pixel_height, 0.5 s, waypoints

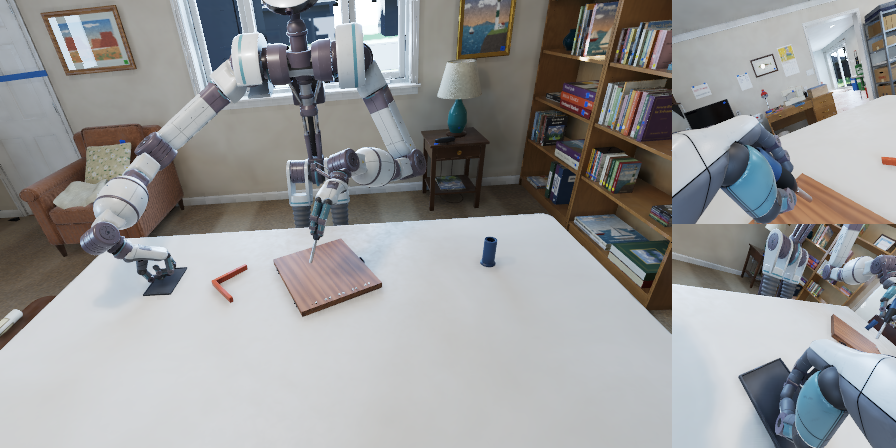R -674 747 1033, 0 100 0, 88 0 47, 0, tips 24 50 133, 28 66 135, 8 54 85. L -106 581 1010, -30 89 -35, 6 39 92, 22, tips 21 -36 153, 34 -78 154, 9 -78 154. Base. Camera 760, -4 49 87, 100 9 0

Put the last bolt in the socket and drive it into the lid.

R162280006500500499500t500502500i500498499m500500500 L318228180500500500485t505468488i497516494m499515493 B500500500
